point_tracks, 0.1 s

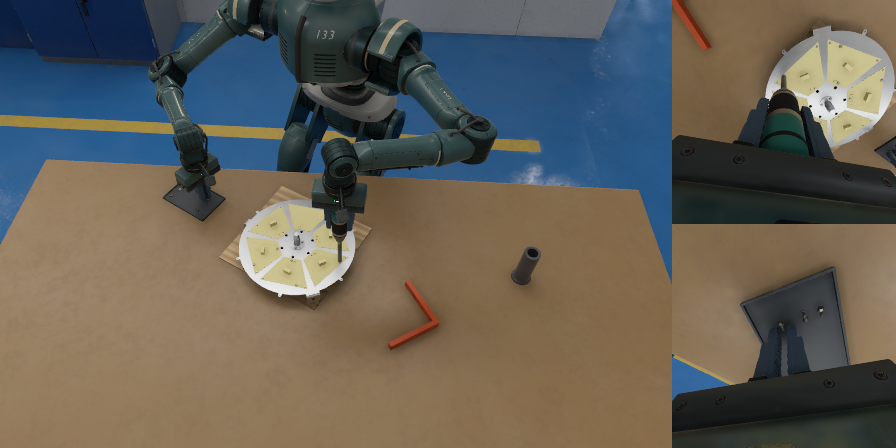R -364 -80 1516, 0 61 79, -66 60 -46, 9. L 8 -1 1223, 1 61 79, -99 -12 10, 36. Base. Camera 1173, 0 -61 -80
0: (195.0, 163.8, 1.421)
1: (207.6, 191.0, 1.523)
2: (199.6, 196.9, 1.509)
10: (338.5, 187.1, 1.128)
11: (326.3, 220.9, 1.226)
12: (350.9, 224.0, 1.220)
base: (0.000, 0.000, 0.000)

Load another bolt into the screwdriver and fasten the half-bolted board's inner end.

0: (194.8, 163.2, 1.419)
1: (207.5, 190.4, 1.520)
2: (199.4, 196.5, 1.507)
10: (338.9, 186.8, 1.127)
11: (329.5, 221.0, 1.224)
12: (348.2, 223.4, 1.220)
